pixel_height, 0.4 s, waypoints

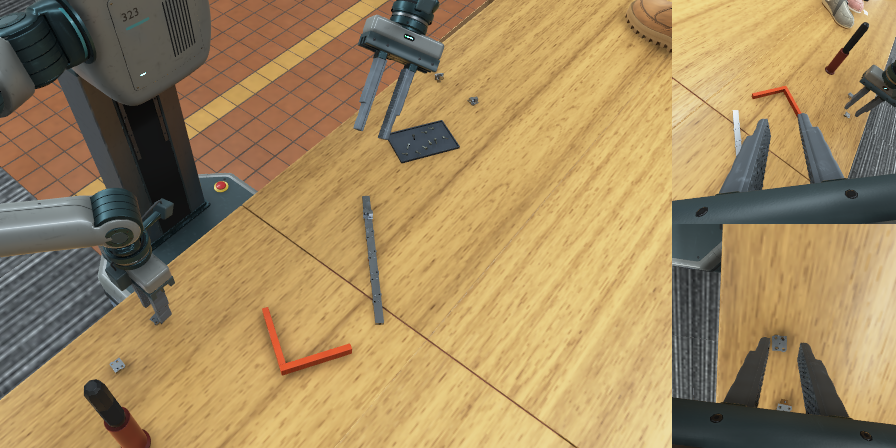R -320 965 556, 0 100 0, 76 0 -65, 34. L 64 702 743, -32 64 -69, -91 -42 4, 34. Base. Camera 1020, 0 79 61, 100 0 0

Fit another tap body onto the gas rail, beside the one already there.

R152307046500484500500 L370125345486499508500 B500500500
